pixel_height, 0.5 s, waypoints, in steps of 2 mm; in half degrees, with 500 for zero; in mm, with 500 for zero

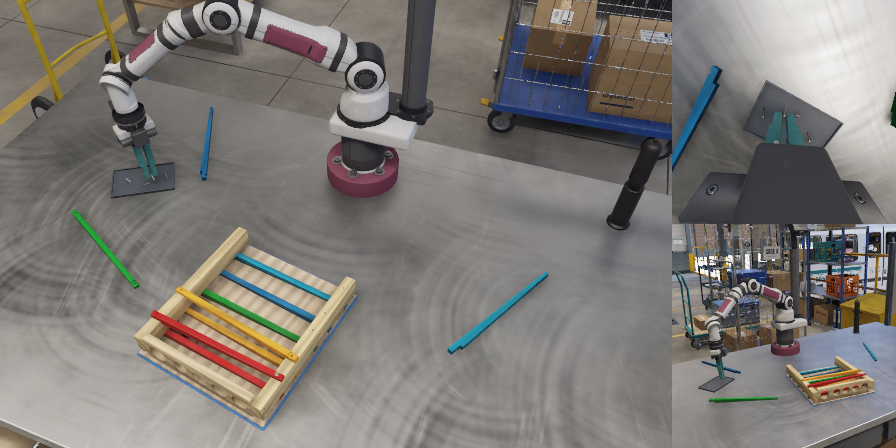R -457 945 1062, 5 100 -6, -83 1 -56, 6. Camera 1741, -2 73 68, 100 2 0

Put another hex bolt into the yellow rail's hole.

R140195412481556469494
